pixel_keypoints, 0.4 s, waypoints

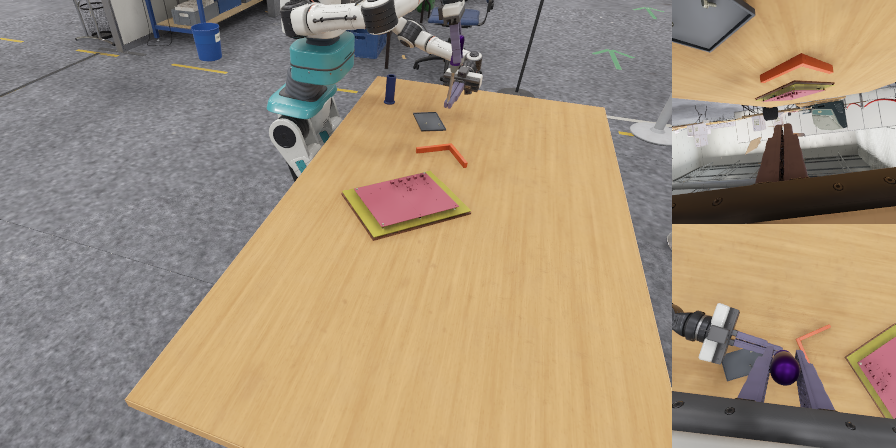R 392 -537 1386, 24 79 56, -34 61 -72, 32. L 392 -420 1503, -48 74 -47, 87 32 -38, 2. Base. Camera 783, 0 -76 -64

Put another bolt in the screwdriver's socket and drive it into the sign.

R617193503620250494619254511 L622289500615320499607317501 B500500500
